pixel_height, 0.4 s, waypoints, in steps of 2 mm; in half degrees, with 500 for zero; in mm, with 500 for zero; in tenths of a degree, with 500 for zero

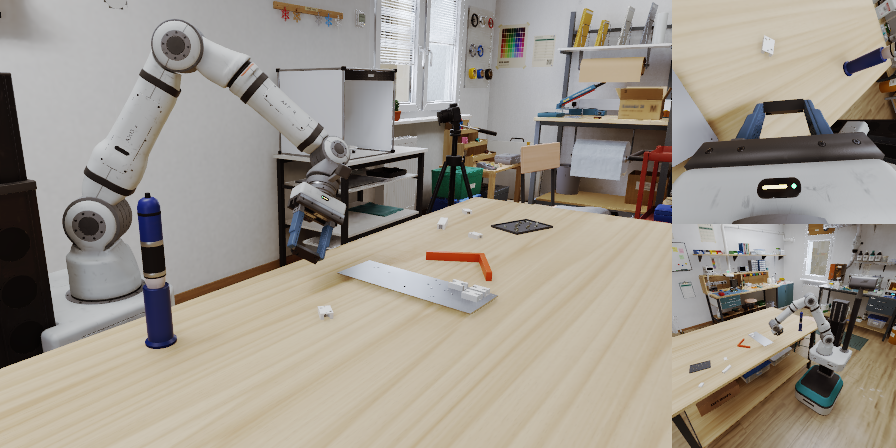R -57 304 976, -20 73 -66, -79 -51 -33, 55. Base. Camera 1147, 0 25 97, 100 0 0

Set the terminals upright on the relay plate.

R331241424519459547493 B500500500
